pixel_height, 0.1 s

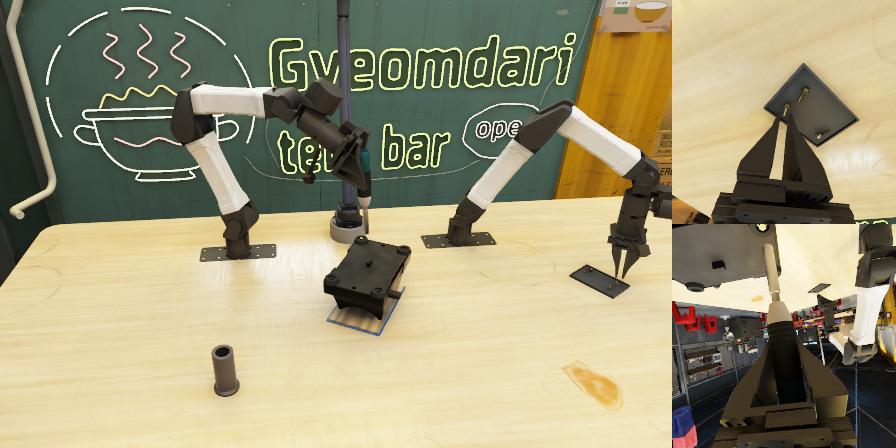R 66 506 1073, 80 51 -31, 35 2 94, 32. L 686 726 1046, 3 100 -3, -92 4 40, 11. Camera 761, 0 49 87, 100 -1 0

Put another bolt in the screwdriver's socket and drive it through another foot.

R363183255500500500490 L619272035500500500500
